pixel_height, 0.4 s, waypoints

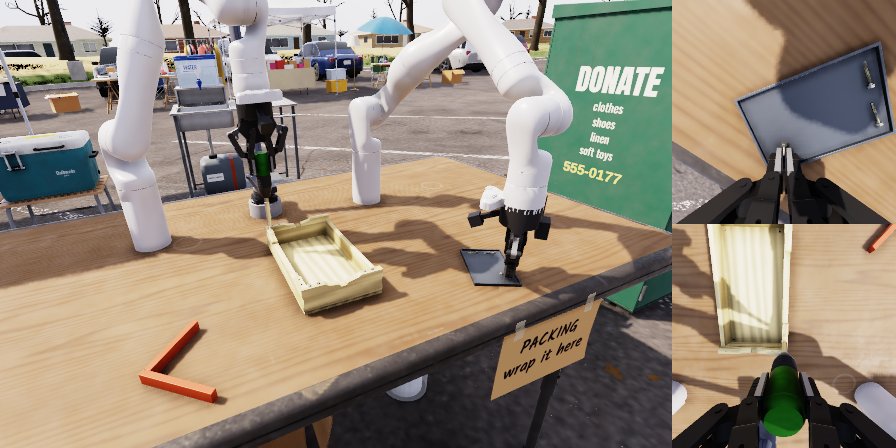R -177 224 808, 0 100 2, -91 1 -41, 33. L 352 427 658, 1 100 0, 45 -1 89, 2. Camera 460, -2 43 90, 100 4 0

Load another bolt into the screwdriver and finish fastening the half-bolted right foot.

R261167223500500500468 L505250066496493508498
